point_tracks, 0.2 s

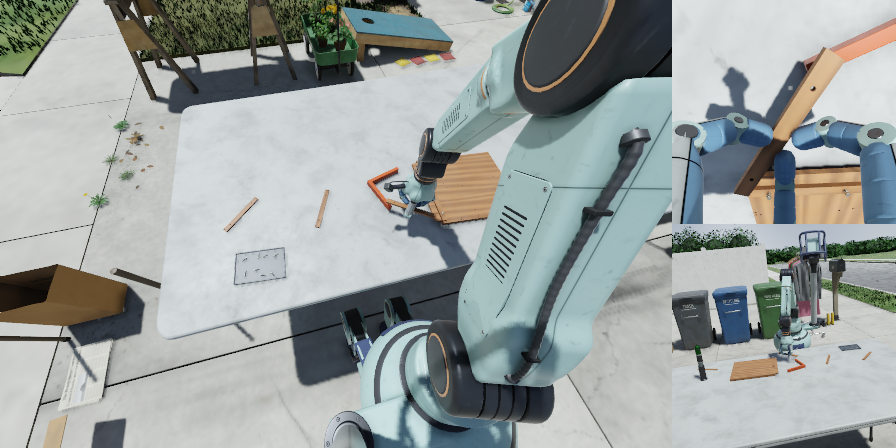R 235 -54 715, 2 47 88, 42 -81 42, 17, tips 0 -19 132, 13 8 131, -13 9 131. Base. Head -14 62. Camera 650, 0 -47 -88
0: (420.3, 182.5, 0.610)
1: (406.9, 210.7, 0.708)
2: (410.2, 201.6, 0.723)
3: (0.000, -0.019, 0.132)
4: (0.013, 0.008, 0.131)
5: (-0.013, 0.009, 0.131)
base: (0.000, 0.000, 0.000)
head: (-0.245, 1.081)

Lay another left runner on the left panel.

0: (428.6, 180.8, 0.611)
1: (414.0, 208.4, 0.711)
2: (417.8, 200.4, 0.724)
3: (0.000, -0.017, 0.131)
4: (0.013, 0.007, 0.130)
5: (-0.013, 0.007, 0.130)
head: (-0.247, 1.079)
